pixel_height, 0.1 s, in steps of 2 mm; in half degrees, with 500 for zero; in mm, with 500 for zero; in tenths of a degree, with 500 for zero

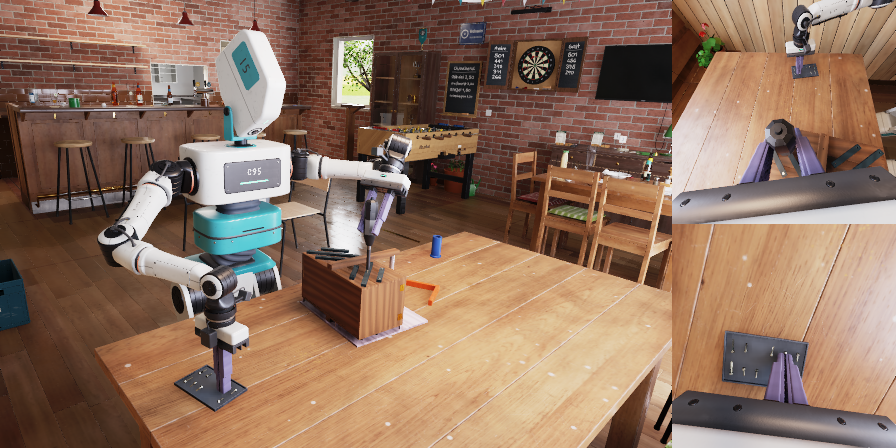R -234 680 910, 0 100 0, 80 -1 -60, 2. L 103 383 1205, -32 82 -47, -83 0 56, 34. Base. Camera 1457, 1 30 96, 100 -4 0

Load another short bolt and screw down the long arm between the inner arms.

R224376399501501498498 L367229536500500500490 B500500500
